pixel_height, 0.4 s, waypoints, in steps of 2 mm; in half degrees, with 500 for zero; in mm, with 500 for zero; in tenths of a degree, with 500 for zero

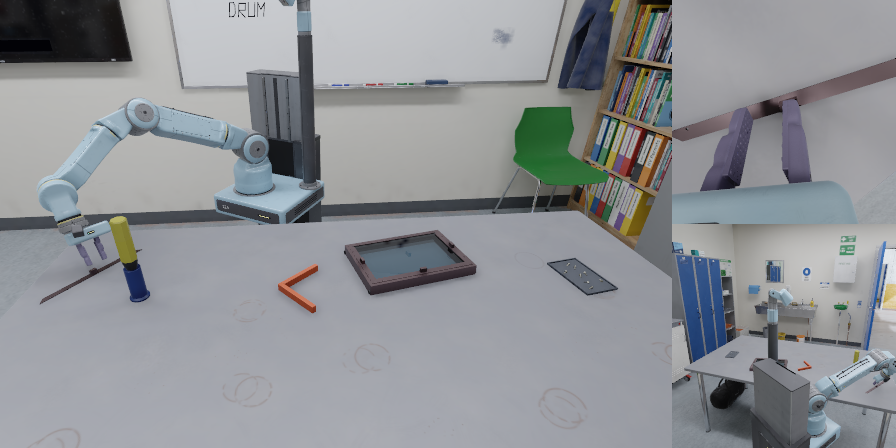R -669 611 917, 33 90 -27, -61 -2 -79, 28. Base. Camera 1414, 0 48 88, 100 0 0

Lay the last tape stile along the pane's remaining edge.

R086261402502485498500
